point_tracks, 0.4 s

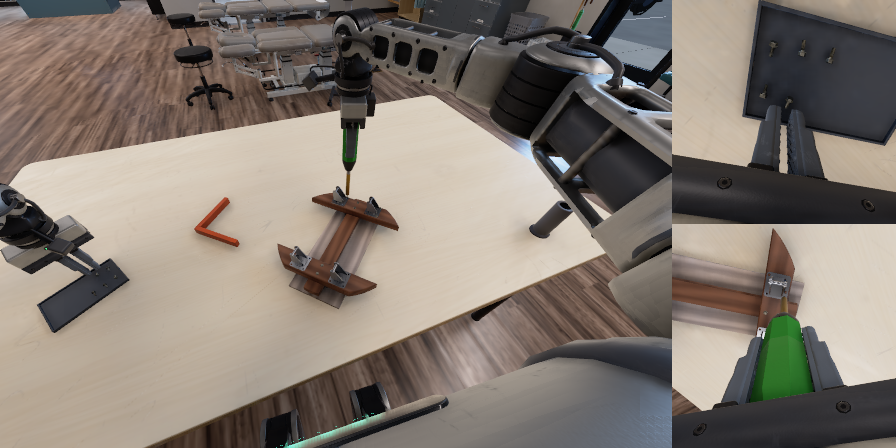R 32 -179 554, 0 64 77, -1 -77 64, 33. L -576 101 558, 0 64 77, -59 62 -51, 8. Base. Head -15 50. Camera 520, 0 -64 -77
0: (351.9, 90.4, 0.462)
1: (349.4, 152.4, 0.537)
2: (348.4, 139.4, 0.571)
10: (38.7, 235.3, 0.466)
11: (81.0, 270.6, 0.551)
12: (94.5, 262.0, 0.565)
base: (0.000, 0.000, 0.000)
head: (-0.262, 0.874)

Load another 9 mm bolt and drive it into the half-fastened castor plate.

0: (351.8, 92.0, 0.465)
1: (349.3, 152.2, 0.543)
2: (348.5, 141.7, 0.571)
10: (42.6, 238.6, 0.472)
11: (83.5, 273.1, 0.557)
12: (97.3, 264.3, 0.572)
